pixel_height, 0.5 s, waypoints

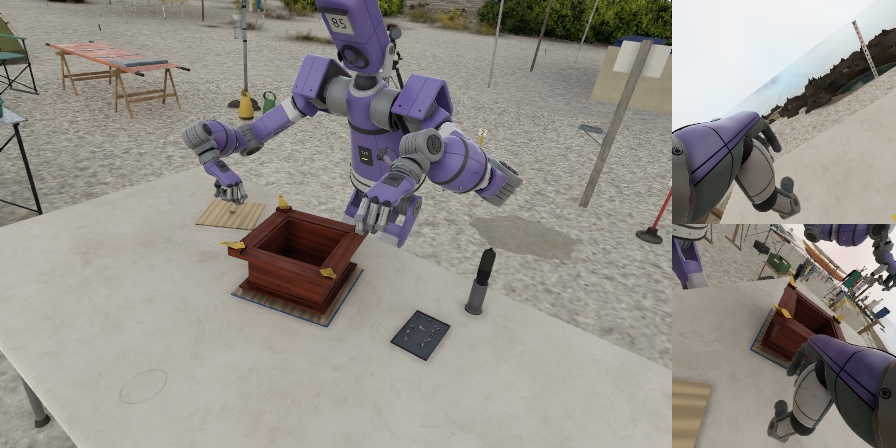R -277 628 1201, -1 100 -4, 86 -1 -51, 24, tips 16 20 106, 17 74 107, 6 44 74, -10 40 66. L 94 441 743, -20 94 -29, 52 35 78, 24, tips 16 -19 107, 17 -74 108, 6 -44 74, -10 -40 66. Base. Camera 763, 4 49 87, 100 -7 0

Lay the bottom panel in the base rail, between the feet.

R231204039504447496501t500500500i500500500m500500500r500500500 L366236322500500500501t500500500i500500499m500500500r500500500 B500500500
